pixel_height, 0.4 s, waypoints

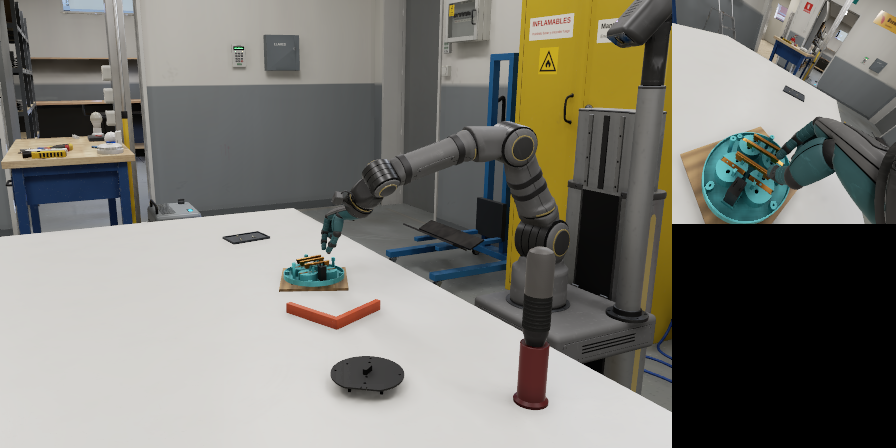R -23 370 1320, -32 94 -8, -41 -6 91, 5, tips 13 27 104, 13 52 105, 6 37 62. Base. Camera 448, 0 23 97, 100 1 0

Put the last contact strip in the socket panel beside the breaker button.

R326241090500500500501t500500500m500500500
